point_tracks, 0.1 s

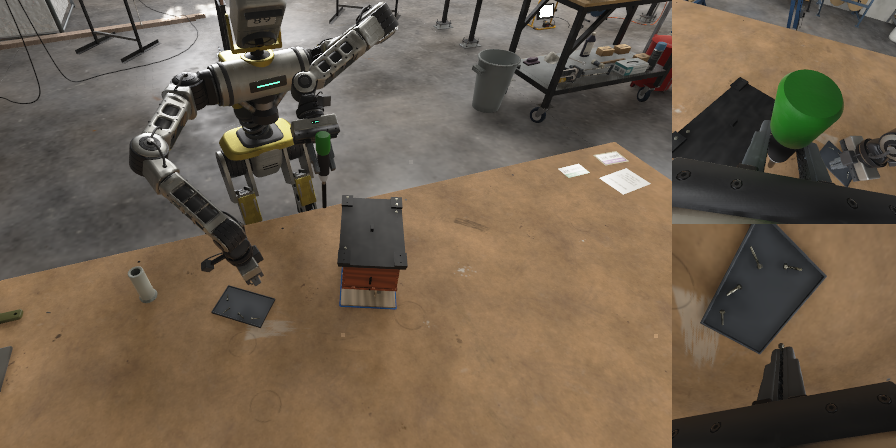R -220 152 1110, 14 60 79, -54 -62 57, 2. L -28 -139 990, 25 96 -10, -95 22 -23, 29. Base. Camera 960, 0 -71 -71
0: (240.1, 255.1, 1.016)
1: (256.2, 281.5, 1.104)
2: (252.8, 276.0, 1.117)
10: (311.5, 119.7, 1.002)
11: (313.9, 167.9, 0.984)
12: (333.1, 164.0, 0.995)
base: (0.000, 0.000, 0.000)

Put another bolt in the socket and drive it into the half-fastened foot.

0: (242.6, 252.1, 1.013)
1: (263.6, 274.8, 1.105)
2: (258.0, 270.5, 1.117)
10: (311.3, 119.1, 1.001)
11: (319.4, 166.1, 0.986)
12: (327.3, 164.6, 0.991)
